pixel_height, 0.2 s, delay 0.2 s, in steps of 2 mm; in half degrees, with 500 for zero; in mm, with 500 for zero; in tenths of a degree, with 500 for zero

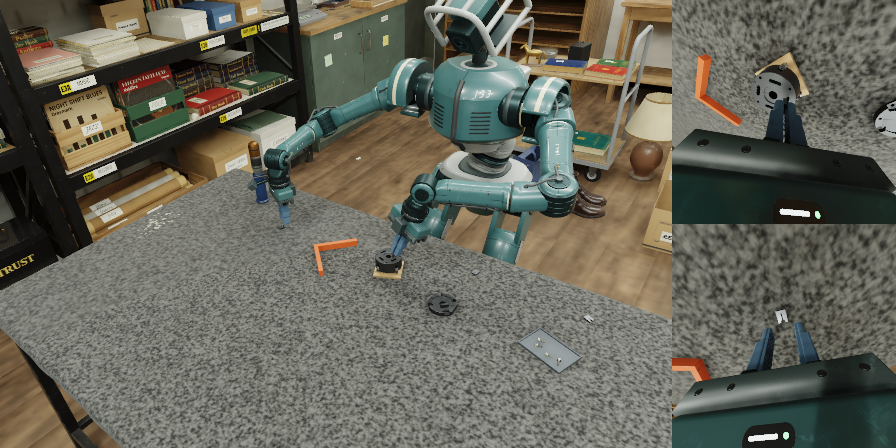R -230 875 1405, 0 100 0, -40 0 92, 29. L 106 828 1129, -32 94 10, 51 26 -82, 4. Base. Camera 1671, -4 54 84, 100 7 0

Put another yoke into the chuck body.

R284218396500500500494 L395250420499500499496
